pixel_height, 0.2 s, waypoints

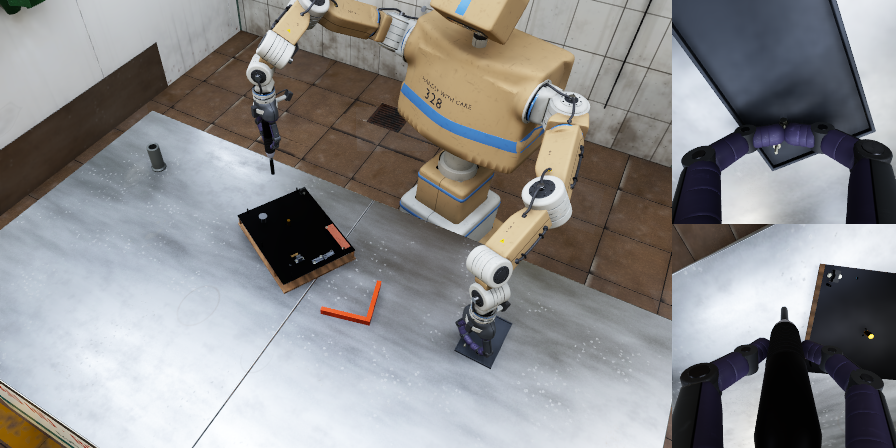R -195 1061 1249, -1 100 -1, 58 -1 -81, 22, tips 0 -18 146, 0 20 146. L 333 1269 710, 0 100 0, 55 0 -83, 0, tips 0 7 130, 0 -7 130. Base. Camera 1270, 0 75 66, 100 0 0

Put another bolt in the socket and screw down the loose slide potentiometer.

R268140210500500500485t500527487i500459476 L470345003500500500500t500499499i500504498 B500500500
